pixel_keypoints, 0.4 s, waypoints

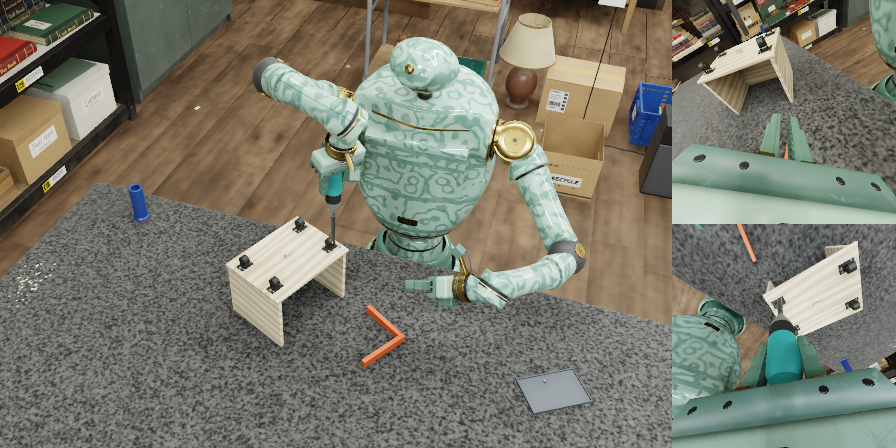R -10 -85 1529, -14 60 79, -84 35 -41, 37. L 182 144 1611, -79 1 61, 61 2 79, 11. Base. Camera 2087, 2 -75 -66

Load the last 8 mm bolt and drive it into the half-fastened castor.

R496396517490447511483452520 L646596492607613495600600503 B500500500
